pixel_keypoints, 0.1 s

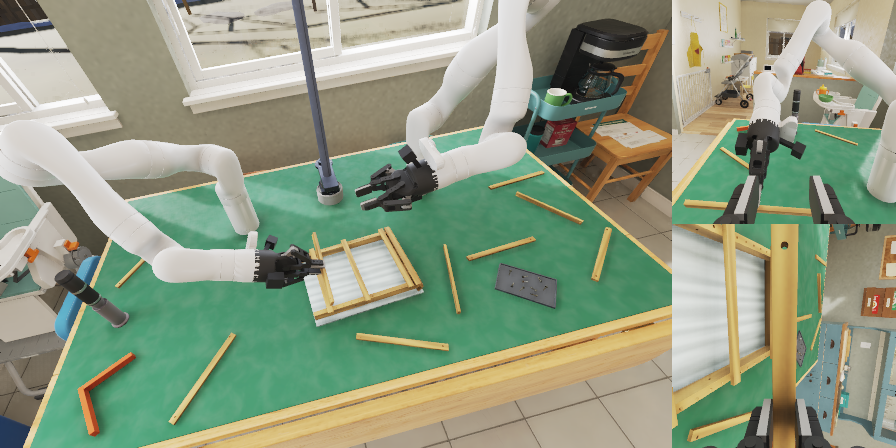R -55 107 760, 93 8 37, 30 -75 -59, 15. L 73 -61 692, -94 34 5, -23 -74 63, 36. Camera 795, -10 -69 -72

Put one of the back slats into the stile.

R433557514481557500483551505 L582431500
